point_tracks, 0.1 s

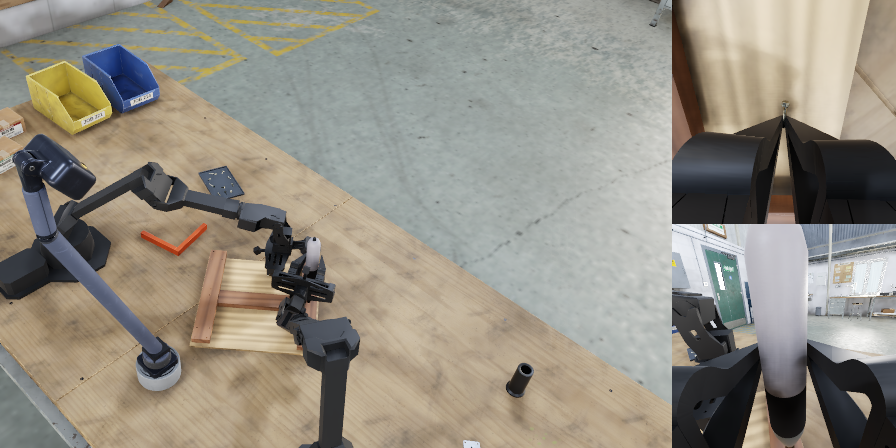R -55 86 1575, 24 -65 72, 97 23 -12, 32. L -167 137 1755, -11 72 69, 6 -69 73, 2. Camera 1339, 10 -72 -69
0: (298.7, 293.5, 1.488)
1: (302.5, 255.4, 1.578)
2: (322.9, 260.4, 1.572)
10: (276.4, 242.4, 1.672)
11: (274.7, 270.0, 1.763)
12: (273.6, 275.9, 1.747)

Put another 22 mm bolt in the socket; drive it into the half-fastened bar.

0: (298.6, 293.5, 1.488)
1: (304.4, 255.8, 1.577)
2: (320.9, 259.9, 1.572)
10: (276.4, 242.4, 1.672)
11: (274.6, 270.3, 1.762)
12: (273.7, 275.7, 1.748)
